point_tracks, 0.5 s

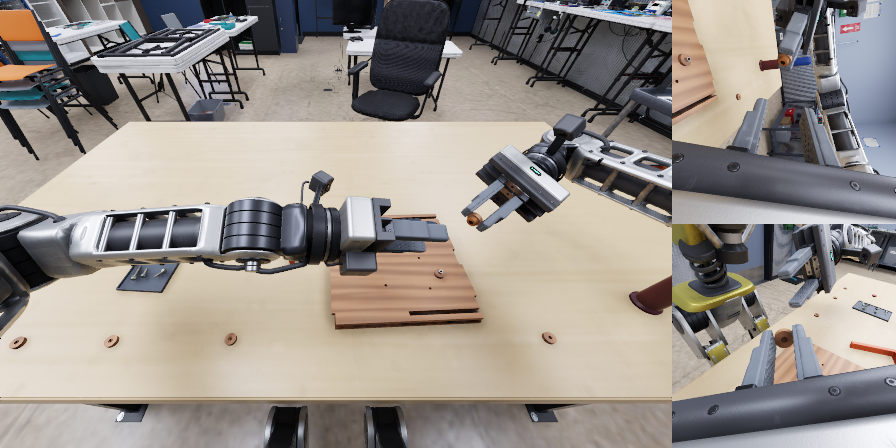R 211 -12 353, -81 54 -25, -59 -75 29, 19. L 115 20 308, 97 6 24, 24 -37 -90, 36. Base. Head 0 47. Camera 1214, 0 -68 -73
0: (527.4, 174.9, 0.382)
1: (488.4, 224.8, 0.347)
2: (468.0, 205.0, 0.358)
10: (334.1, 234.0, 0.279)
11: (438.2, 230.7, 0.283)
12: (412.8, 244.6, 0.333)
base: (0.000, 0.000, 0.000)
head: (0.000, 0.819)

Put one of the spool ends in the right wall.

0: (500.7, 186.9, 0.379)
1: (461.1, 228.2, 0.329)
2: (446.0, 208.1, 0.335)
10: (335.0, 233.5, 0.279)
11: (439.1, 230.0, 0.283)
12: (413.6, 244.0, 0.333)
